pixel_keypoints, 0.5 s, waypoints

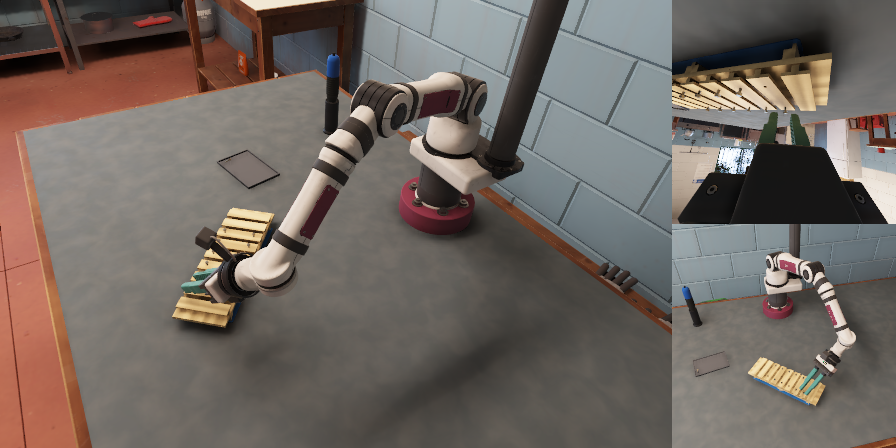R -254 105 823, -69 16 71, -52 57 -63, 18. Camera 685, 4 -75 -66

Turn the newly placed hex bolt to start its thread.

R361530498365575504349595504
